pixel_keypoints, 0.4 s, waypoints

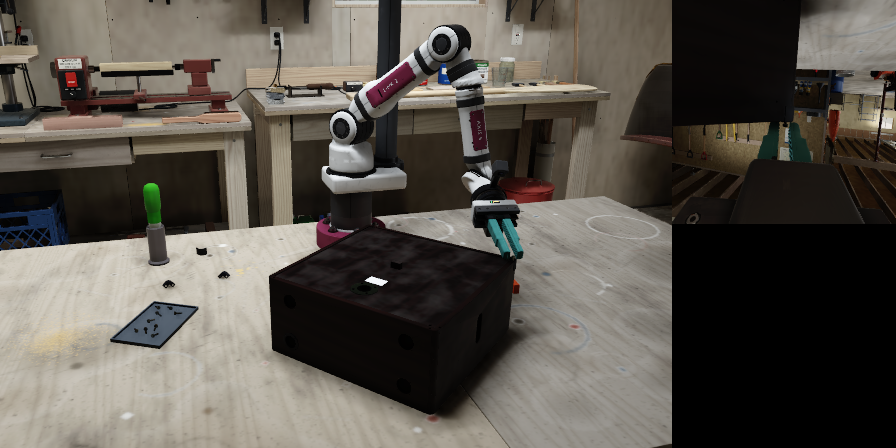R 304 48 1044, 3 57 -82, 100 -3 2, 11. Camera 553, 0 -94 -34

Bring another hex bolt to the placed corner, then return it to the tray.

R654462495660520495678519495
